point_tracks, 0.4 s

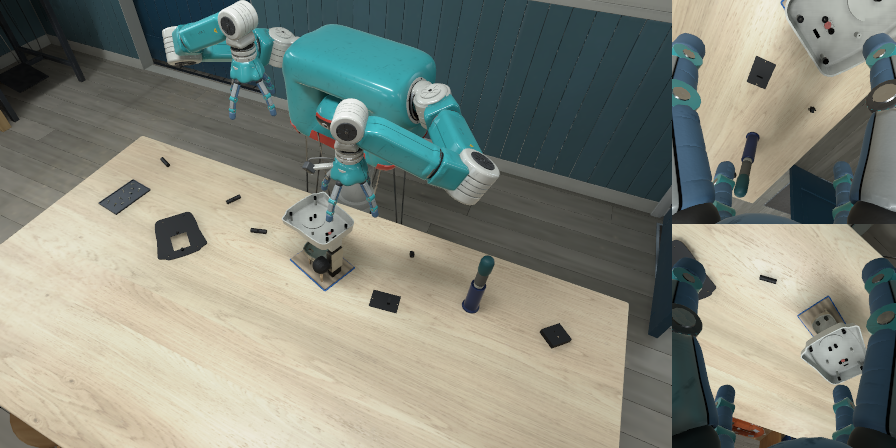R -218 -319 1168, 2 67 74, 79 44 -42, 126, tips 0 -73 123, 72 0 123, 0 72 123, -72 0 123. L 30 -57 1034, 2 68 74, -79 -45 43, 126, tips 0 73 123, 73 0 123, 0 -73 123, -73 0 123. Base. Camera 1079, -1 -67 -74
0: (244.2, 58.2, 1.079)
1: (232.7, 92.6, 1.199)
2: (272.2, 110.9, 1.137)
3: (0.000, -0.073, 0.123)
4: (0.072, 0.000, 0.123)
5: (0.000, 0.072, 0.123)
6: (-0.072, 0.000, 0.123)
10: (348.3, 157.8, 0.945)
11: (323.6, 185.4, 1.065)
12: (373.9, 212.0, 1.003)
13: (0.000, 0.073, 0.123)
14: (0.073, 0.000, 0.123)
15: (0.000, -0.073, 0.123)
16: (-0.073, 0.000, 0.123)
base: (0.000, 0.000, 0.000)

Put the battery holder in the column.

0: (245.4, 59.2, 1.076)
1: (233.0, 93.7, 1.195)
2: (273.5, 111.9, 1.135)
10: (352.9, 157.5, 0.946)
11: (327.3, 185.4, 1.065)
12: (378.5, 211.4, 1.004)
base: (0.000, 0.000, 0.001)
